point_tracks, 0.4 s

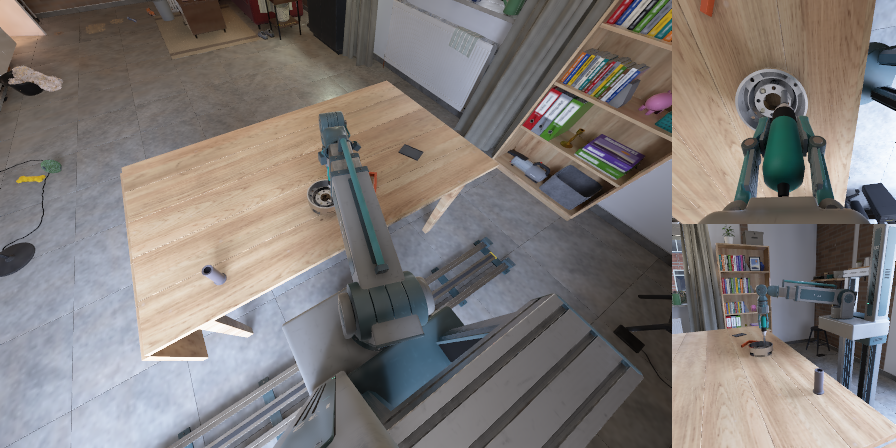R -14 -184 875, 0 52 86, 39 79 -48, 34. Base. Camera 844, 0 -52 -85
0: (331.1, 151.7, 0.772)
1: (328.9, 171.2, 0.888)
2: (334.2, 180.8, 0.862)
base: (0.000, 0.000, 0.000)

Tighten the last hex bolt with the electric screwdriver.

0: (324.2, 142.9, 0.761)
1: (323.1, 166.4, 0.869)
2: (325.0, 170.1, 0.860)
